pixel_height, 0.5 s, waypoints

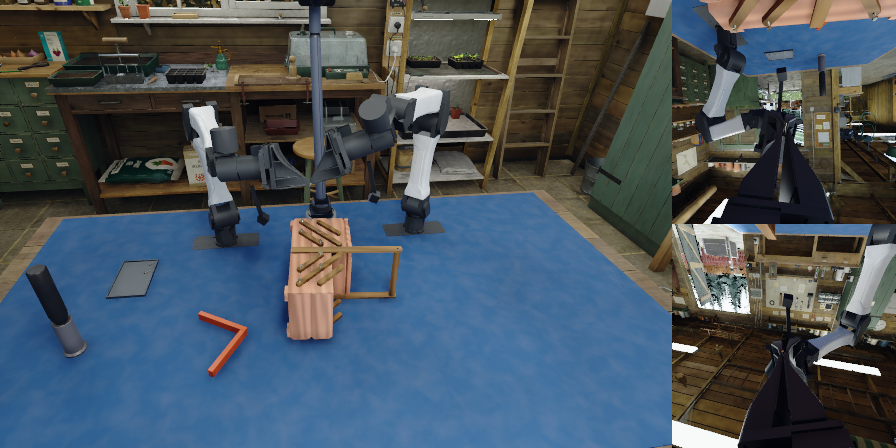R -61 438 831, 99 -11 -4, 7 26 96, 1. L -37 430 832, -93 36 -2, -7 -24 -97, 6. Camera 744, 1 55 83, 100 -2 0

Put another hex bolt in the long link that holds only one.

R304182306500500500515 L315179314500500500494
